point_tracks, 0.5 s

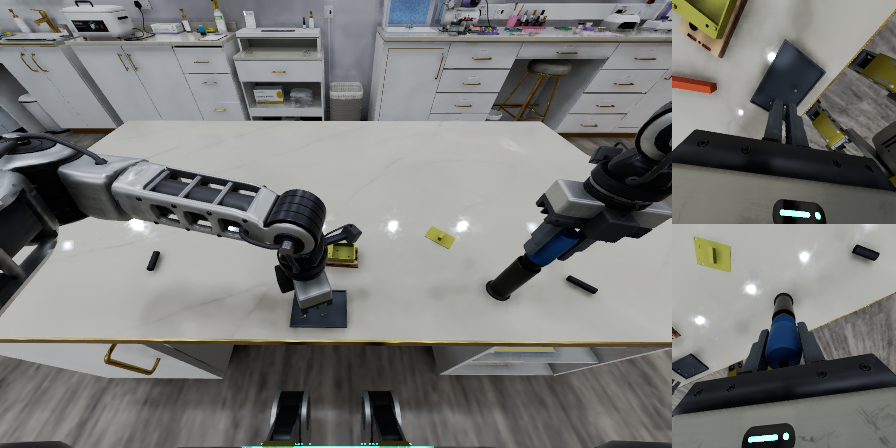R 359 43 380, 1 67 74, 97 19 -18, 37. L -45 137 421, 0 67 74, 34 70 -63, 7. Base. Head 0 48. Camera 1230, 0 -67 -74
0: (611.1, 194.0, 0.291)
1: (527.8, 244.7, 0.385)
2: (566.1, 251.7, 0.375)
10: (304.0, 261.5, 0.331)
11: (312.8, 302.6, 0.412)
12: (308.9, 289.8, 0.429)
base: (0.000, 0.000, 0.000)
head: (-0.001, 0.837)

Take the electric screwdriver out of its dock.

0: (652.3, 160.1, 0.254)
1: (552.5, 226.1, 0.347)
2: (588.2, 232.0, 0.339)
10: (303.2, 261.4, 0.336)
11: (310.4, 303.0, 0.415)
12: (309.6, 288.8, 0.434)
head: (-0.001, 0.835)
